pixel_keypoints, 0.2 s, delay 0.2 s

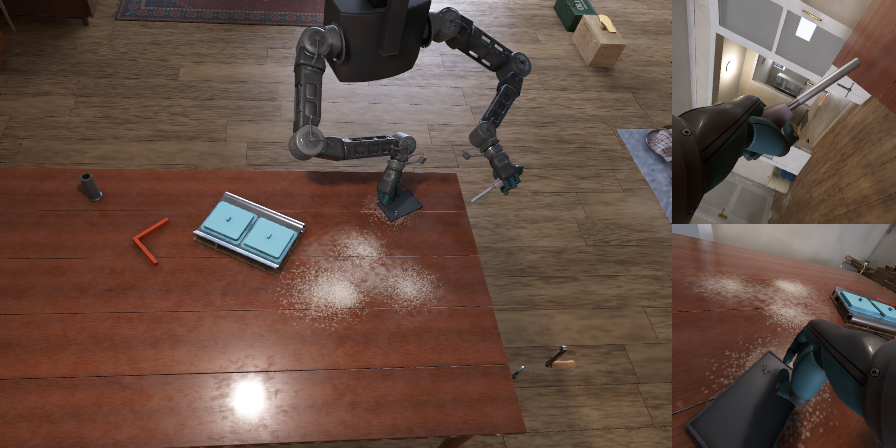R 203 -72 1803, 13 72 68, -64 59 -49, 3, tips 17 34 107, 18 60 108, 7 43 74, -10 41 66. L 604 -110 1708, 51 75 41, -10 -42 90, 0, tips 36 -62 103, 20 -34 72, 5 -33 71, -9 -30 65. Base. Camera 1419, 8 -59 -80

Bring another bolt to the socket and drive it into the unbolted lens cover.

R551434506555470504553474507t500500500i500500500m500499500r500500500 L660409499672449499675452499t499498499i501490485m500489490r499490486
